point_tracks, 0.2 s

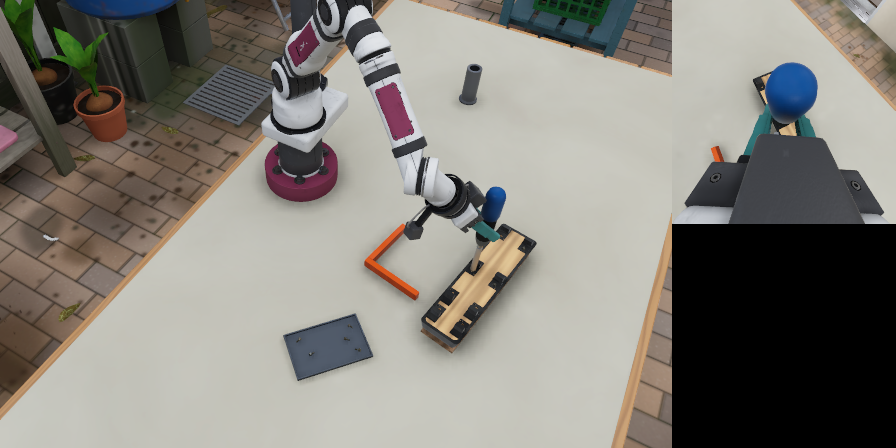R 275 7 1056, 60 32 73, 33 73 -60, 29. Camera 1764, 1 -63 -78
0: (456.8, 203.7, 0.969)
1: (480.0, 216.8, 1.071)
2: (493.2, 236.8, 1.042)

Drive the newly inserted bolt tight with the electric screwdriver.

0: (456.2, 204.0, 0.969)
1: (483.3, 222.8, 1.063)
2: (488.7, 231.0, 1.051)
